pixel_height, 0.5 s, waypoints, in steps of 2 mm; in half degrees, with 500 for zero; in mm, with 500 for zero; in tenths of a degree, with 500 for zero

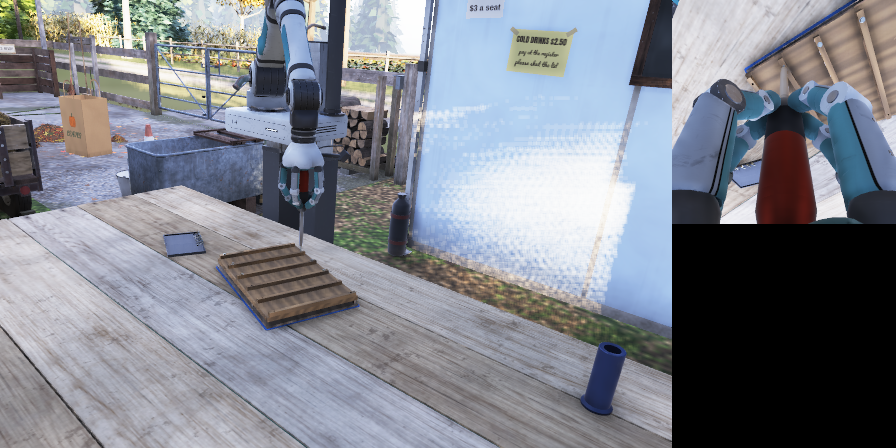R -64 363 1140, 1 100 0, -81 1 -59, 20, tips 0 -19 145, 18 -5 146, 11 15 145, -10 14 145, -17 -5 146. Base. Camera 1293, 2 34 94, 100 -5 0

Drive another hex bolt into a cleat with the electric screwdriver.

R301203462500500500485t502518489i474513479m487479484r517477480l525508483 B500500500
